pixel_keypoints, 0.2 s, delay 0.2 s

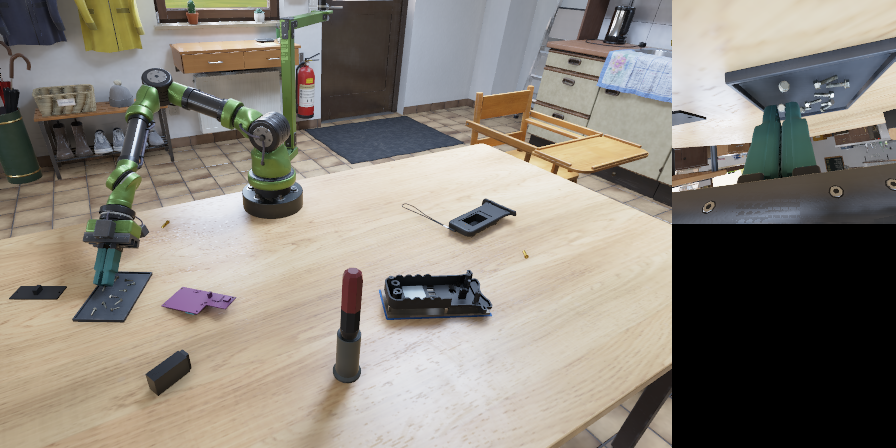R -474 114 864, -3 95 -32, 100 3 0, 6. Camera 584, 3 -86 -52

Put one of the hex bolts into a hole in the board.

R283486478270571480280573486
